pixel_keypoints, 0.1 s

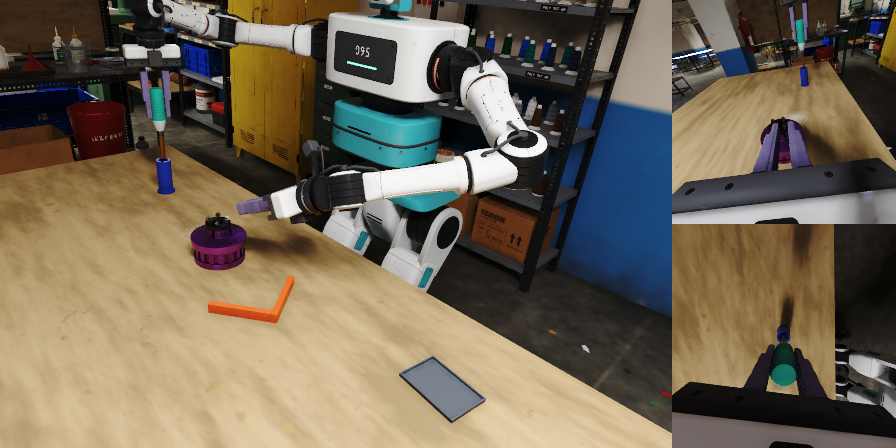R -465 -292 1283, -6 89 46, 88 -17 44, 35. L -180 -36 1003, -77 8 63, 59 -28 76, 15. Base. Camera 1337, 6 -89 -46

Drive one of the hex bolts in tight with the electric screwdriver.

R318252491314324493331323489 L459450481426470486413475486 B500500500
